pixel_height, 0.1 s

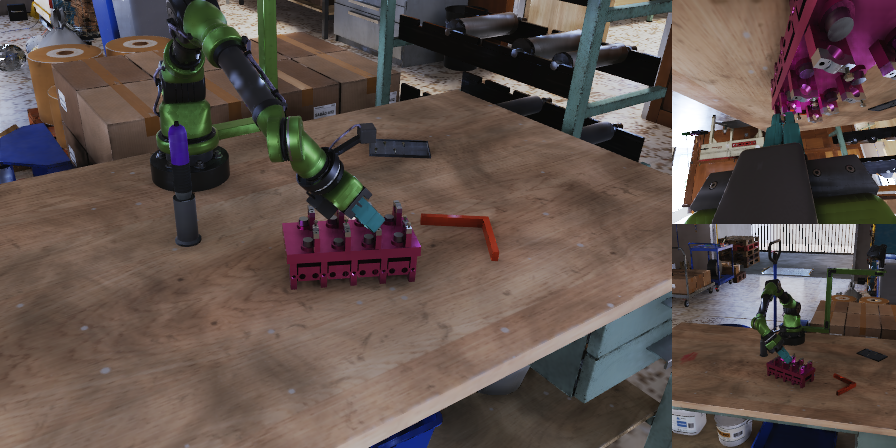R 68 505 905, 59 74 32, -50 3 86, 6. Camera 631, 1 49 87, 100 -2 0

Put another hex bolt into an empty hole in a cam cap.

R371220124500500500494
